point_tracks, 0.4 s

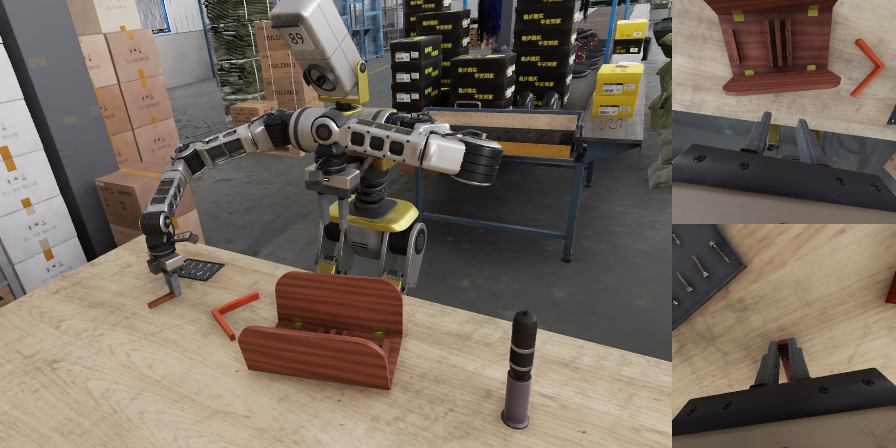R -446 185 1260, 10 90 43, 72 23 -66, 13. L -4 -7 1000, 4 89 46, -83 -22 50, 35. Base. Camera 1462, -10 -90 -43
0: (162.9, 251.9, 1.209)
1: (171.4, 287.5, 1.271)
2: (177.2, 291.5, 1.249)
10: (330.8, 168.5, 0.945)
11: (323.1, 217.1, 1.014)
12: (344.0, 222.6, 0.986)
base: (0.000, 0.000, 0.000)

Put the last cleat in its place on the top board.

0: (175.5, 233.2, 1.194)
1: (190.6, 272.6, 1.239)
2: (194.4, 273.4, 1.225)
10: (313.5, 180.2, 0.971)
11: (297.3, 221.1, 1.048)
12: (317.0, 231.0, 1.027)
